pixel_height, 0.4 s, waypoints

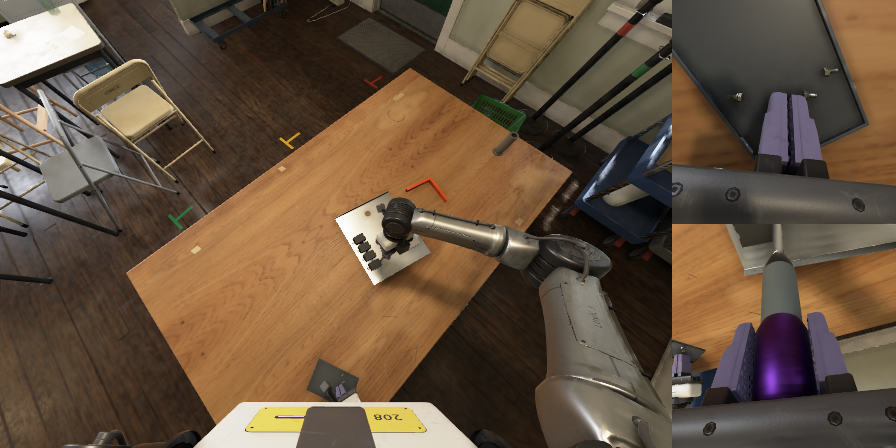R 176 683 180, 11 97 -23, 88 1 48, 36. L 19 863 -244, -15 95 28, 88 0 48, 2. Base. Head 0 69. Camera 883, 0 93 36, 100 0 0

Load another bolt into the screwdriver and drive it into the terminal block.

R391249195501500499464 L341392020500500500498
